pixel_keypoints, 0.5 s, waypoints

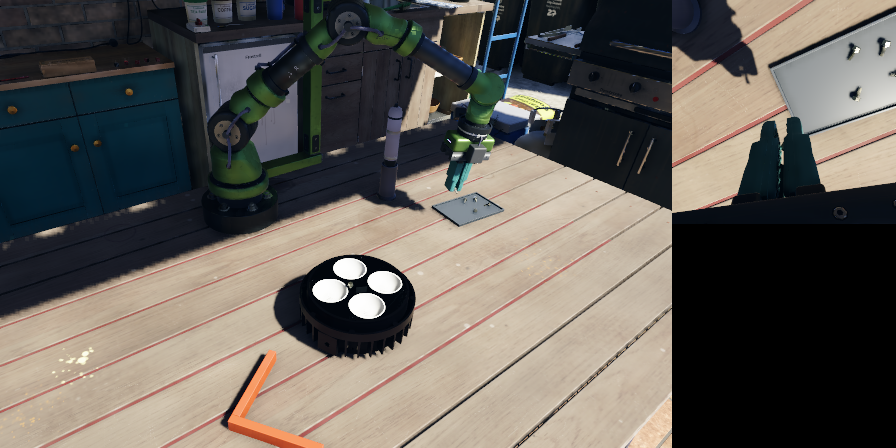R 265 -90 1065, -15 80 58, 95 -5 32, 8. Camera 590, 4 -83 -55

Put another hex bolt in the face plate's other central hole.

R646389418605455413609455420
